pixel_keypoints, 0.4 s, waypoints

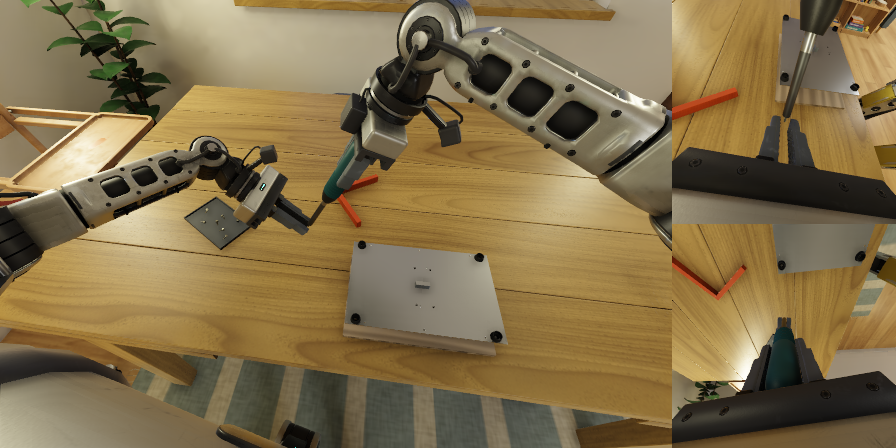R 15 -81 444, -40 50 77, -2 83 -56, 31. L -65 2 574, 76 55 35, -26 74 -62, 12. Base. Head 18 50. Camera 541, 0 -64 -77

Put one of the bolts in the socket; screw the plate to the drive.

R554316477512400476512429488 L415446499464509499469491499 B500500500 E500500
